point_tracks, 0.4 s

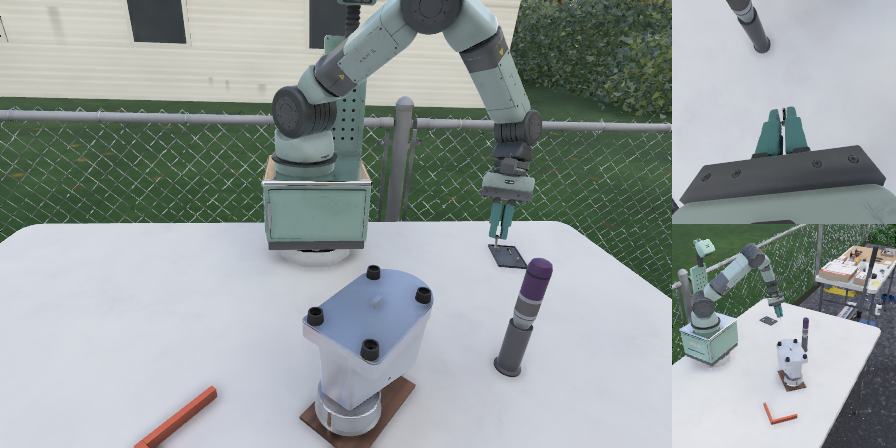R 348 19 813, -16 99 6, -95 -17 25, 11. Camera 551, 4 -89 -45
0: (507.5, 176.3, 0.806)
1: (504.9, 233.2, 0.809)
2: (489.7, 230.7, 0.817)

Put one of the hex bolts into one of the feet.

0: (496.0, 173.6, 0.715)
1: (488.3, 236.1, 0.735)
2: (477.4, 234.1, 0.741)
